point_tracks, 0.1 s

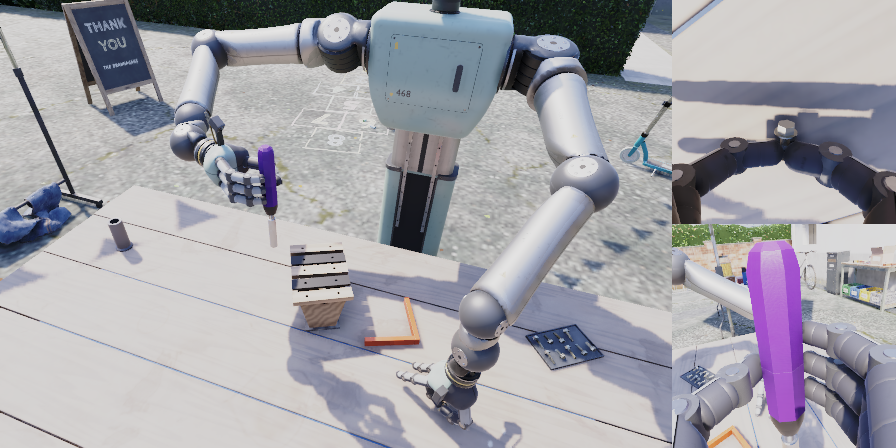R -128 -73 718, 78 42 -47, -63 46 -63, 21, tips 0 -21 145, 23 18 146, 0 18 146, -23 18 146. L 215 381 813, -7 75 66, 59 57 -57, 0, tips 0 9 128, 23 -95 135, 0 -8 130, -23 -100 132. Base. Camera 807, 3 -79 -61
0: (222.9, 160.6, 0.775)
1: (273.2, 178.8, 0.731)
2: (256.5, 187.7, 0.706)
3: (0.000, -0.021, 0.145)
4: (0.023, 0.018, 0.146)
5: (0.000, 0.018, 0.146)
6: (-0.023, 0.018, 0.146)
10: (455.3, 379.4, 0.733)
11: (442.9, 411.6, 0.807)
12: (435.7, 403.5, 0.818)
13: (0.000, 0.009, 0.128)
14: (0.023, -0.095, 0.135)
15: (0.000, -0.008, 0.130)
16: (-0.023, -0.100, 0.132)
base: (0.000, 0.000, 0.000)

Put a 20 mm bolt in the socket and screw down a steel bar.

0: (222.7, 160.4, 0.775)
1: (270.2, 180.1, 0.727)
2: (259.4, 185.8, 0.710)
3: (0.000, 0.010, 0.129)
4: (0.023, 0.001, 0.140)
5: (0.000, 0.001, 0.140)
6: (-0.023, -0.001, 0.139)
10: (456.6, 375.6, 0.725)
11: (443.9, 408.5, 0.798)
12: (436.7, 400.3, 0.810)
13: (0.000, 0.005, 0.126)
14: (0.023, -0.098, 0.132)
15: (0.000, -0.001, 0.126)
16: (-0.023, -0.099, 0.133)
